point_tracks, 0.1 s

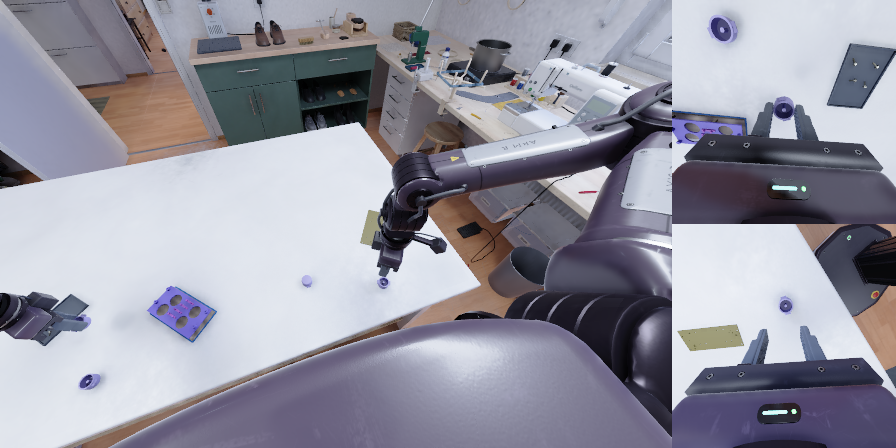R 129 104 590, 0 60 80, -30 77 -57, 46. L -631 237 538, 3 51 86, -92 -33 22, 30. Base. Camera 658, 0 -59 -81
0: (393.7, 237.5, 0.494)
1: (386.2, 251.8, 0.609)
2: (381.9, 273.5, 0.572)
10: (8.3, 313.7, 0.435)
11: (65.6, 317.1, 0.544)
12: (79.4, 326.0, 0.533)
base: (0.000, 0.000, 0.000)

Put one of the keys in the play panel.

0: (394.5, 249.4, 0.524)
1: (385.6, 260.6, 0.639)
2: (384.7, 282.4, 0.601)
10: (32.5, 303.3, 0.446)
11: (83.8, 310.2, 0.553)
12: (100.1, 313.0, 0.548)
